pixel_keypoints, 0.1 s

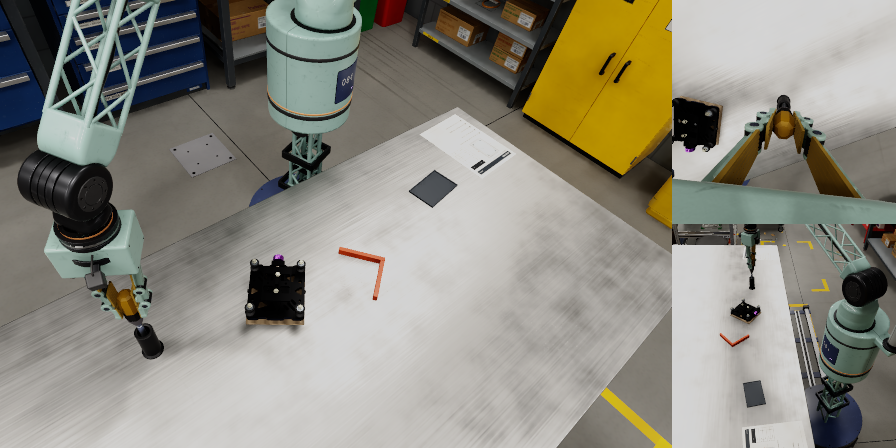R -406 161 872, -10 64 76, -98 5 -17, 32. Base. Camera 1011, 9 -64 -76

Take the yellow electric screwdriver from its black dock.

R270552462295605464284606470 B500500500
